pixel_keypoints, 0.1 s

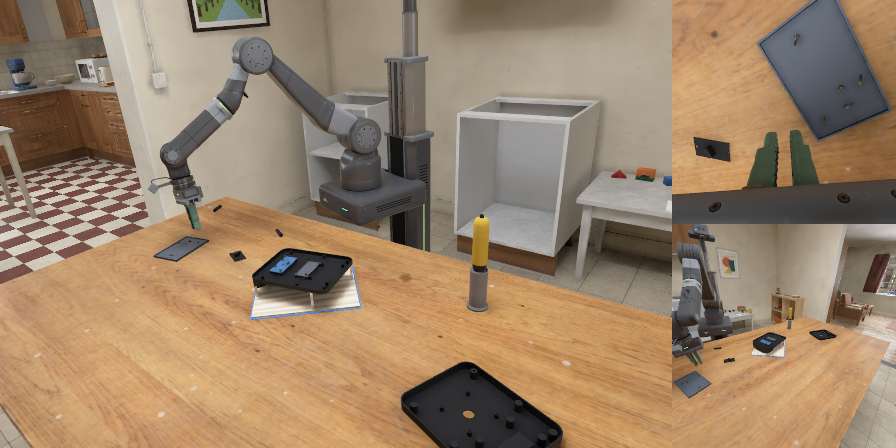R -434 3 1454, 22 94 25, -55 -9 83, 11. Base. Camera 630, -8 -91 -40

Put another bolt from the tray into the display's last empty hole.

R348450505360506513356502511
